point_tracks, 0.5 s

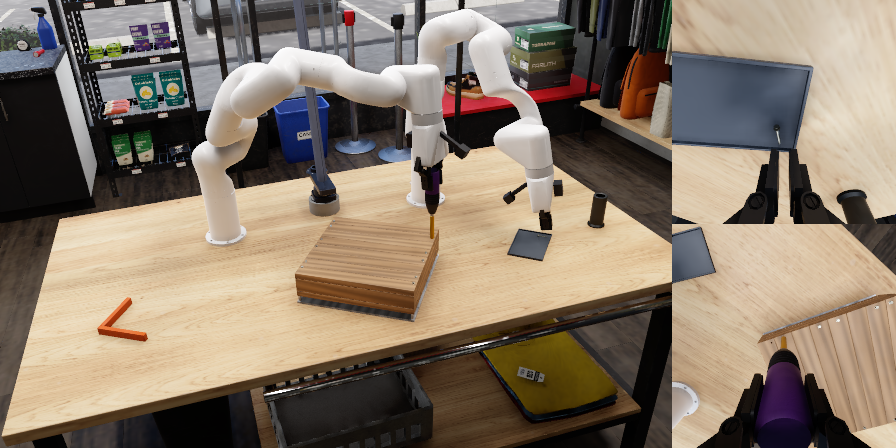R 243 -117 1564, 14 89 43, -63 42 -66, 36. L 601 -9 1766, 25 88 41, 35 -48 81, 9. Camera 946, -6 -87 -49
0: (427.3, 131.8, 1.512)
1: (436.5, 172.9, 1.582)
2: (424.8, 181.1, 1.545)
10: (539.8, 181.9, 1.717)
11: (545.2, 217.4, 1.778)
12: (544.4, 222.1, 1.755)

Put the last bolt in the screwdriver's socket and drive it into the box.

0: (427.1, 135.2, 1.516)
1: (432.3, 178.7, 1.575)
2: (428.2, 181.6, 1.562)
10: (539.6, 188.3, 1.706)
11: (544.4, 221.0, 1.777)
12: (544.4, 226.8, 1.754)
